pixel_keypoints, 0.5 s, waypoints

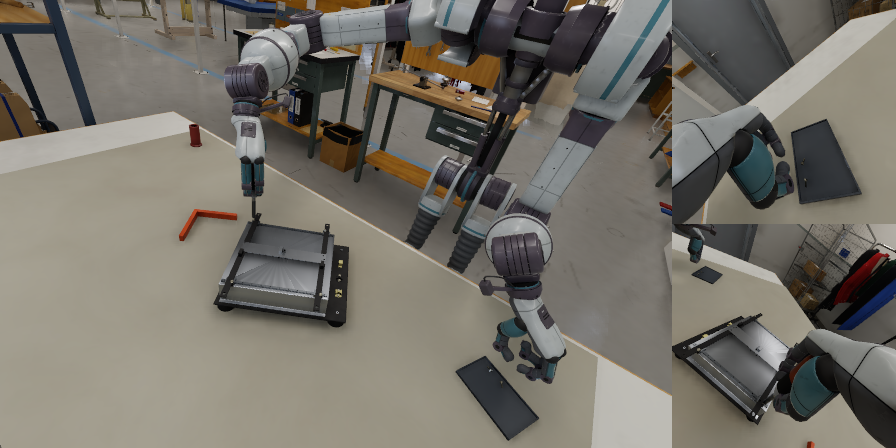R -211 -99 823, -14 78 61, 12 63 -77, 22, tips 21 35 153, 33 76 154, 8 78 154. L 386 304 690, -15 79 59, -64 -54 55, 1, tips 24 -42 133, 27 -74 135, 9 -54 92. Base. Camera 652, 15 -78 -60

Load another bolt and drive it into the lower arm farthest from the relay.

R417374496419435490417443503t501525492i498490497m500488495 L705657500672702497679711502t500500500i500500500m500500500 B500500500
